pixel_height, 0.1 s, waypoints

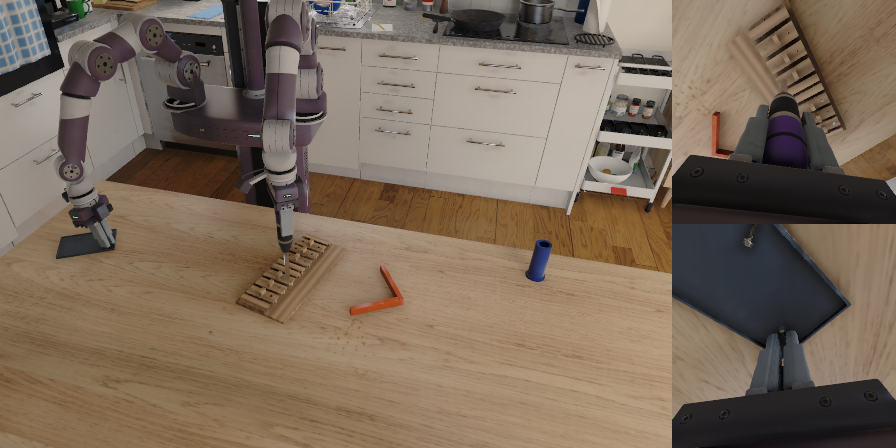R -632 857 1120, 19 98 -8, 38 0 92, 8. L -120 689 960, 0 100 0, -34 0 94, 35. Base. Camera 876, 0 58 81, 100 0 0

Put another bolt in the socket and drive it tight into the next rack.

R105240019500500500501 L283224186500500500491 B500500500
